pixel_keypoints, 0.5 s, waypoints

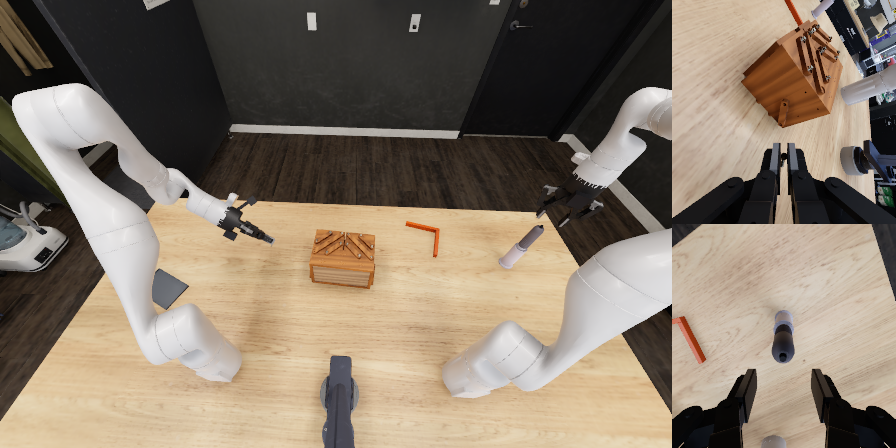R 626 -24 736, -1 64 77, 84 42 -35, 50. L -223 46 825, 81 49 31, 32 7 -95, 6. Camera 1581, 0 -64 -77

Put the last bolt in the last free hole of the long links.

R746439500 L415496493450522480451518468
